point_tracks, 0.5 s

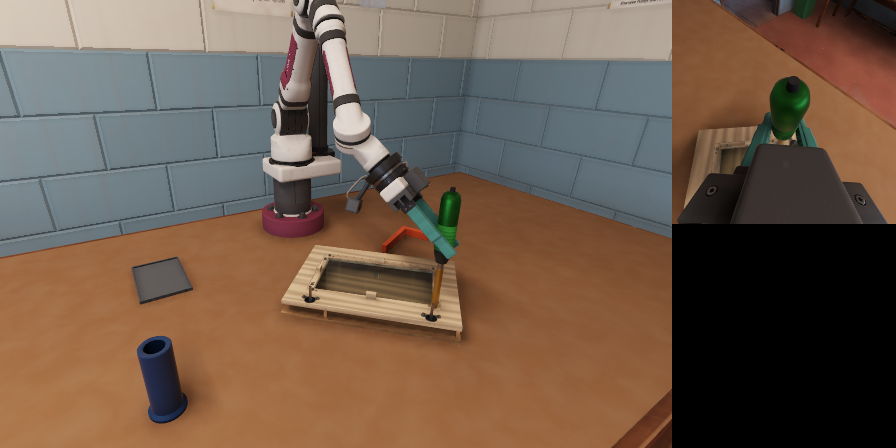R 184 35 605, 65 76 -3, -39 30 -87, 31. Camera 426, 2 -91 -40
0: (400.2, 188.5, 0.608)
1: (450.1, 239.3, 0.627)
2: (446.2, 250.3, 0.582)

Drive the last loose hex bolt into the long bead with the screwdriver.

0: (403.3, 186.8, 0.629)
1: (450.2, 240.8, 0.627)
2: (449.0, 243.7, 0.609)
